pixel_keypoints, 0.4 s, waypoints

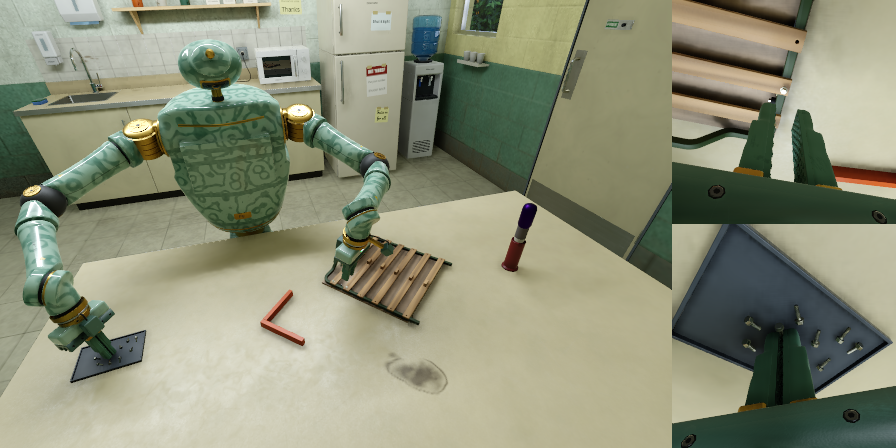R -556 312 785, 26 84 47, 31 -54 78, 2. L 33 137 894, -12 76 63, -56 48 -68, 15. Base. Camera 692, -3 -83 -55

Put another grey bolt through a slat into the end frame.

R240633496267694492278678500 L518525500 B500500500
